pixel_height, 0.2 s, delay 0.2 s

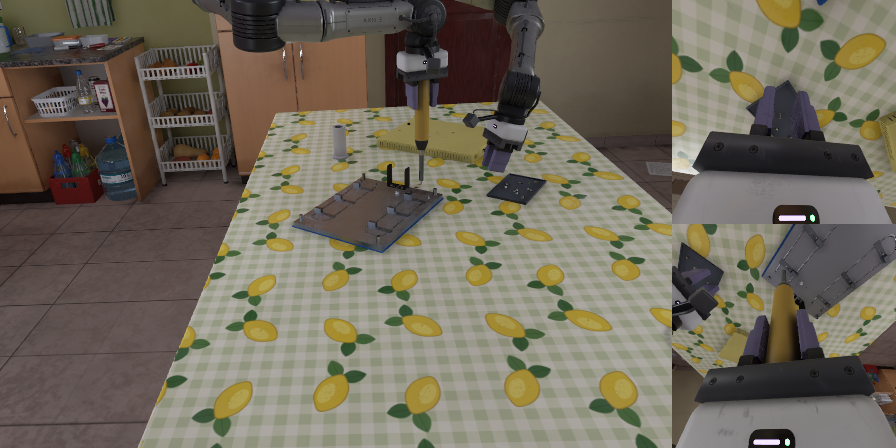R 166 320 1150, 1 100 0, -97 1 -26, 31. L 339 486 1176, -25 96 -7, -17 3 98, 24. Base. Camera 571, -3 47 88, 100 6 0

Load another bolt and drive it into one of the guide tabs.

R414116215500500500469 L510164060511503443500
